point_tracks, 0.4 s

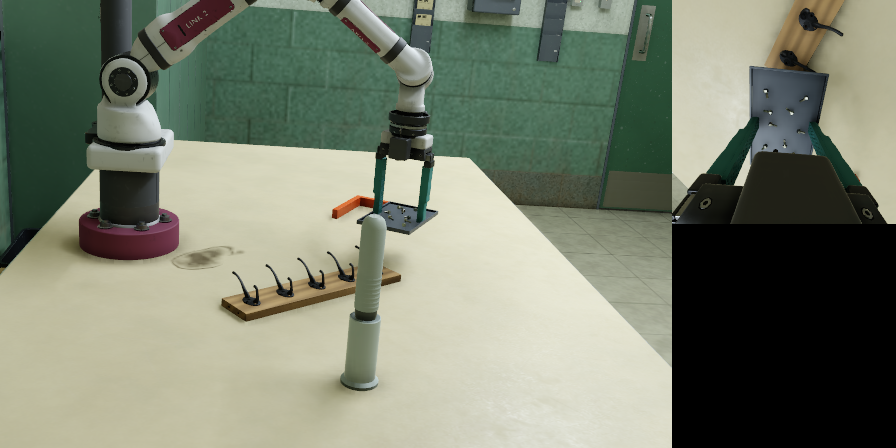R 110 -23 1393, -8 95 30, -90 -20 39, 69. Camera 1252, 8 -95 -31
0: (405.5, 142.2, 1.357)
1: (422.6, 214.8, 1.375)
2: (374.8, 205.0, 1.410)

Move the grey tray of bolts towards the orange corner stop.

0: (386.3, 139.2, 1.419)
1: (406.3, 208.2, 1.443)
2: (354.0, 199.5, 1.470)
